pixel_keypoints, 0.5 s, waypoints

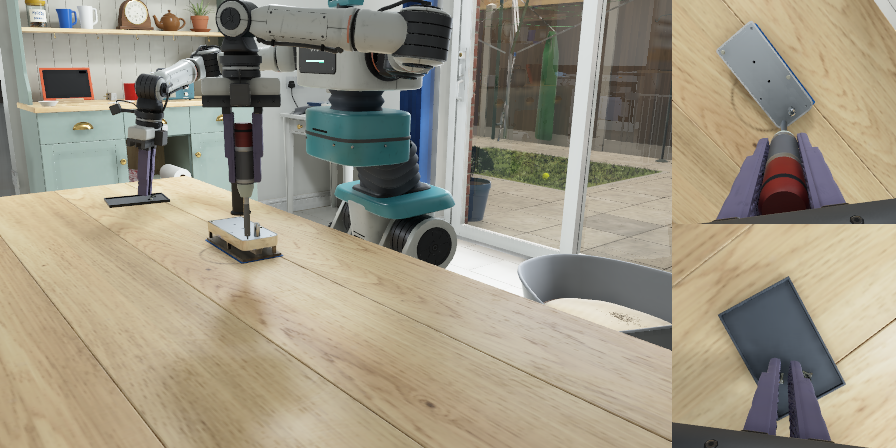R -488 -87 1584, -14 95 27, 16 -25 96, 10. L -159 -86 1084, 0 97 26, 100 -1 6, 31. Base. Camera 1112, 0 -97 -26

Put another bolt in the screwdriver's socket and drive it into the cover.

R312387502 L406329502415432501403433503 B500500500
